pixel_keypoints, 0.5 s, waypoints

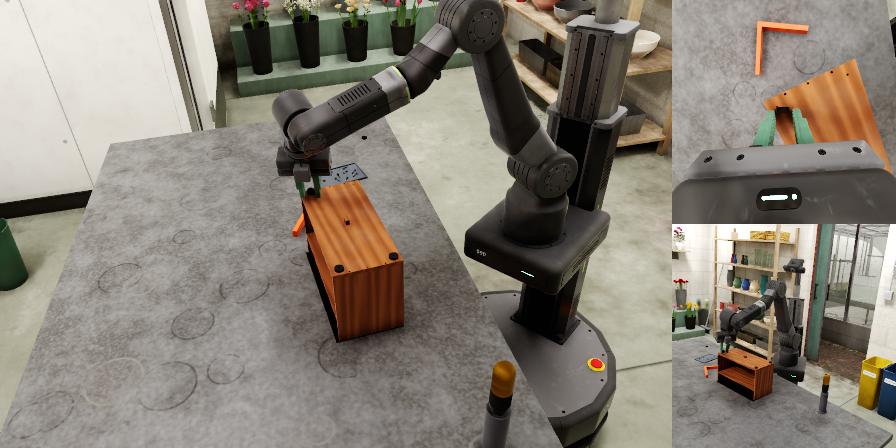R -58 -73 1248, 10 62 78, 99 0 -13, 24. Base. Camera 867, -8 -81 -59

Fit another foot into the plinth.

R466392499469449498478449500 B500500500
